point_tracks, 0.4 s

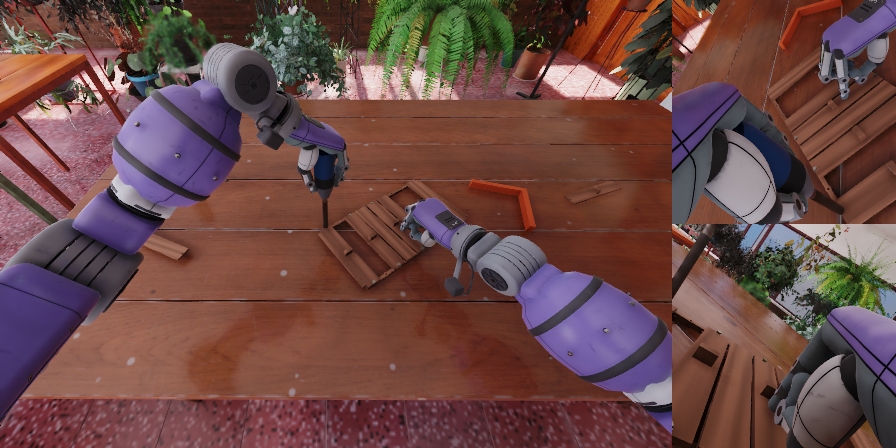R 153 7 583, -27 18 95, -42 -91 5, 0, tips 21 44 81, 18 47 124, 6 44 75, -10 40 66. L -24 -78 497, -3 65 76, -87 36 -34, 27, tips 16 -27 124, 22 -69 125, 4 -68 124, -12 -65 121. Base. Head 0 50. Camera 478, 0 -64 -77
0: (439.5, 215.2, 0.470)
1: (406.5, 230.5, 0.583)
2: (402.6, 222.3, 0.584)
3: (0.021, 0.044, 0.081)
4: (0.018, 0.047, 0.124)
5: (0.006, 0.044, 0.075)
6: (-0.010, 0.040, 0.066)
10: (322.0, 121.6, 0.405)
11: (311.2, 185.5, 0.489)
12: (333.3, 177.9, 0.505)
13: (0.016, -0.027, 0.124)
14: (0.022, -0.069, 0.125)
15: (0.004, -0.068, 0.124)
16: (-0.012, -0.065, 0.121)
base: (0.000, 0.000, 0.000)
head: (0.003, 0.873)

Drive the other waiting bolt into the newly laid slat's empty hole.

0: (439.6, 215.3, 0.469)
1: (406.5, 230.5, 0.583)
2: (402.6, 222.3, 0.584)
3: (0.021, 0.045, 0.081)
4: (0.017, 0.048, 0.125)
10: (321.3, 120.3, 0.405)
11: (314.1, 183.2, 0.491)
12: (329.4, 178.0, 0.502)
13: (0.019, -0.056, 0.113)
14: (0.020, -0.051, 0.120)
15: (0.005, -0.060, 0.120)
